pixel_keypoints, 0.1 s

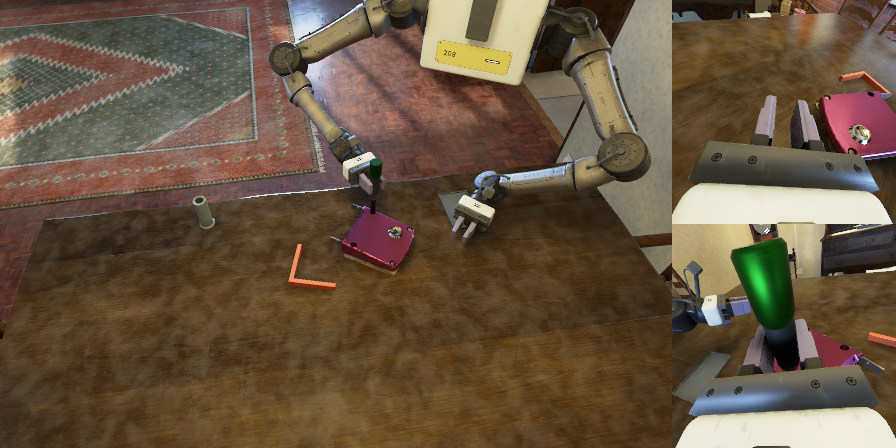R 110 -111 1274, 48 67 -56, -88 38 -30, 29. L 336 28 1223, -58 75 -33, -81 -45 38, 22. Base. Camera 1095, -1 -63 -77

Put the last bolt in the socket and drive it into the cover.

R516403502543437501532445503 L643466500
